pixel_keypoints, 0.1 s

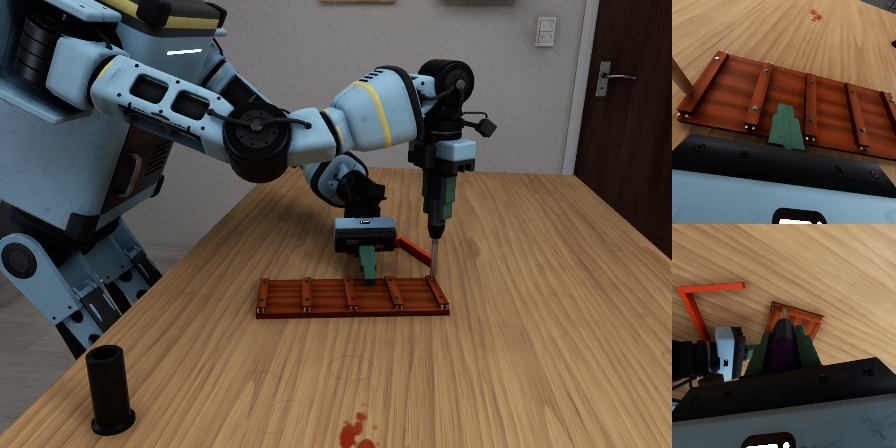R 172 -26 957, 0 95 32, 54 27 -80, 30. L 59 93 996, 6 75 -66, -100 2 -7, 0. Base. Camera 431, 1 -95 -32

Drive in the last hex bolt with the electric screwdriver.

R605378501596479489604484514 L526510504525588507539588508
